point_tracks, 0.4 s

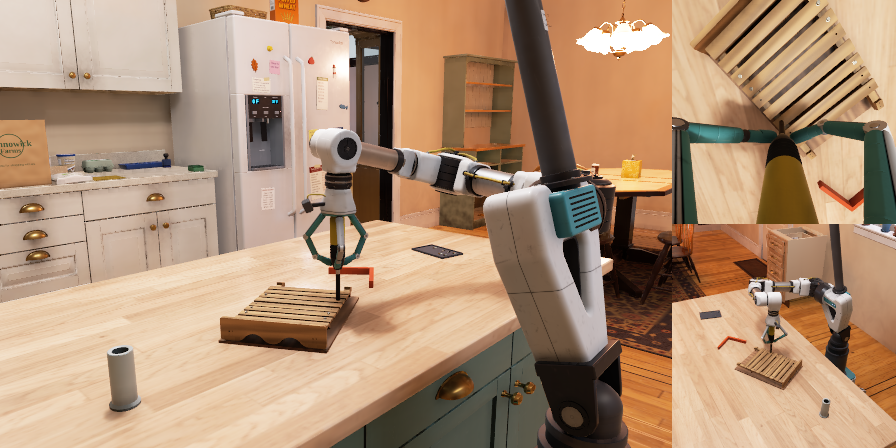R 0 117 1184, -2 97 23, -11 -23 97, 20, tips 0 -16 166, 12 8 166, -17 9 166. Base. Camera 446, -1 -98 -20
0: (336.4, 223.2, 1.156)
1: (336.2, 277.3, 1.164)
2: (334.3, 271.5, 1.203)
3: (0.000, -0.016, 0.166)
4: (0.012, 0.008, 0.166)
5: (-0.017, 0.009, 0.166)
base: (0.000, 0.000, 0.000)

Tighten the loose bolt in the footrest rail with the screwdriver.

0: (336.4, 224.5, 1.157)
1: (335.8, 277.6, 1.172)
2: (334.7, 273.9, 1.197)
3: (0.000, 0.005, 0.151)
4: (-0.005, -0.003, 0.153)
5: (0.012, -0.011, 0.142)
